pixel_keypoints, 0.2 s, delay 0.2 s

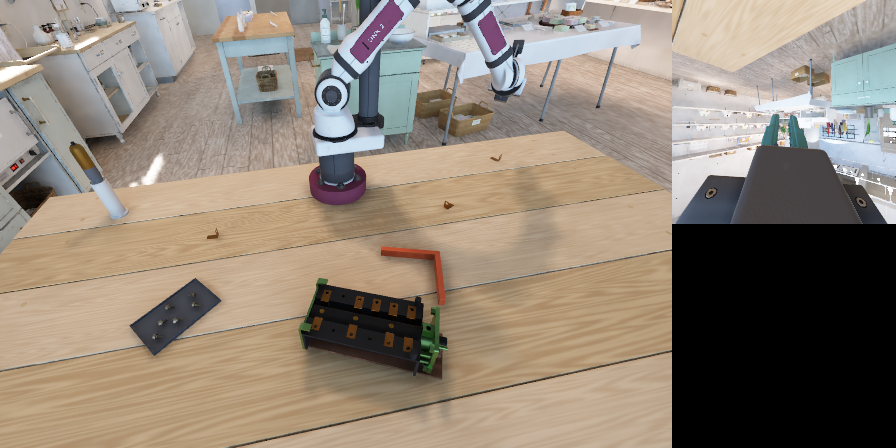R 501 -389 900, 47 -21 86, -85 -37 37, 14. Camera 539, -4 -75 -66

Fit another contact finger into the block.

R655340546671356524660351531
